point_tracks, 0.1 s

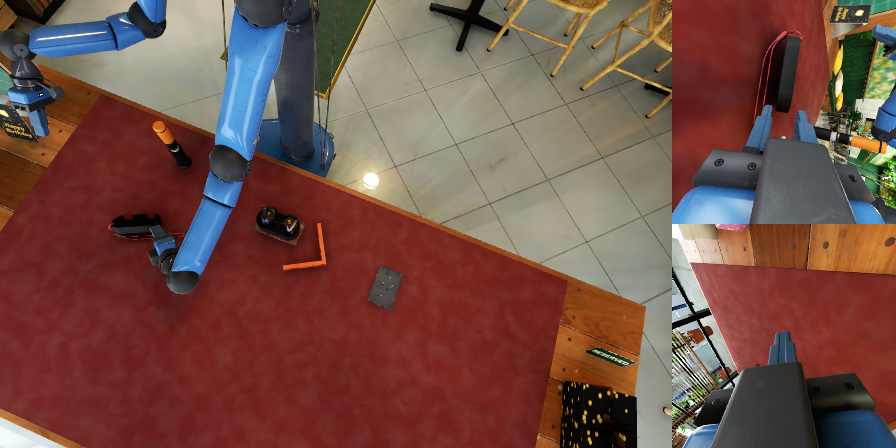R -826 -261 1060, -18 80 57, 10 -56 82, 0. L -515 33 1092, -59 -47 66, 1 -82 -58, 34. Base. Camera 1154, 7 -31 -95
0: (28.9, 86.9, 0.992)
1: (38.2, 131.3, 1.052)
2: (43.5, 128.7, 1.068)
10: (169.5, 256.3, 1.013)
11: (154.6, 226.8, 1.077)
12: (159.3, 241.6, 1.108)
base: (0.000, 0.000, 0.000)

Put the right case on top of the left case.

0: (28.9, 86.9, 0.992)
1: (38.2, 131.3, 1.052)
2: (43.5, 128.8, 1.068)
10: (169.3, 255.4, 1.017)
11: (154.5, 226.0, 1.080)
12: (159.2, 240.8, 1.111)
